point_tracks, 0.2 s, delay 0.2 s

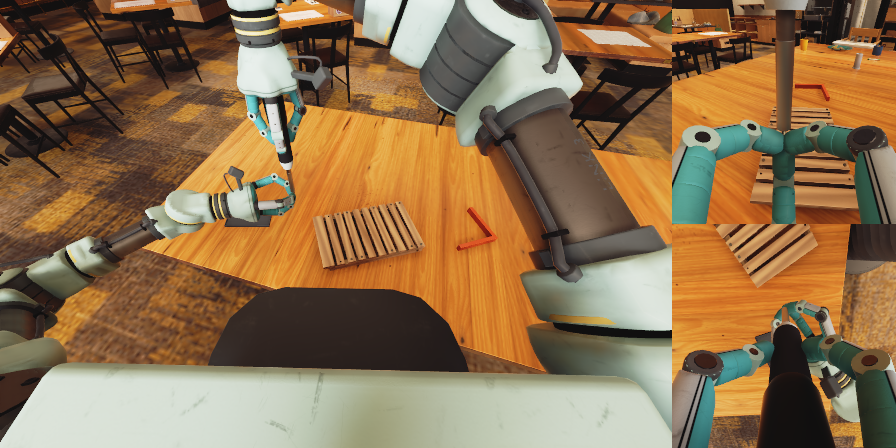R -104 -162 427, -1 59 80, -76 52 -39, 22, tips 0 -17 146, 20 13 146, -14 8 147. L -100 -70 549, 95 -18 25, 30 36 -88, 0, tips 0 7 132, 7 -4 132, -7 -4 133. Base. Camera 608, 0 -58 -81
0: (264.9, 64.6, 0.330)
1: (289.7, 133.8, 0.435)
2: (270.8, 142.0, 0.419)
3: (0.000, -0.017, 0.146)
4: (0.020, 0.013, 0.146)
5: (-0.014, 0.008, 0.147)
10: (242.4, 202.0, 0.519)
11: (294.6, 195.5, 0.540)
12: (293.5, 193.5, 0.558)
13: (0.000, 0.007, 0.132)
14: (0.007, -0.004, 0.132)
15: (-0.007, -0.004, 0.133)
base: (0.000, 0.000, 0.000)

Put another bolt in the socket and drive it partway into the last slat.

0: (264.9, 63.7, 0.329)
1: (286.5, 134.7, 0.431)
2: (274.0, 140.0, 0.420)
3: (0.001, 0.001, 0.136)
4: (-0.008, -0.003, 0.127)
5: (0.011, -0.002, 0.132)
10: (244.3, 205.4, 0.529)
11: (295.5, 198.9, 0.551)
12: (294.4, 196.8, 0.568)
13: (0.000, 0.005, 0.131)
14: (0.004, -0.002, 0.130)
15: (-0.004, -0.002, 0.131)
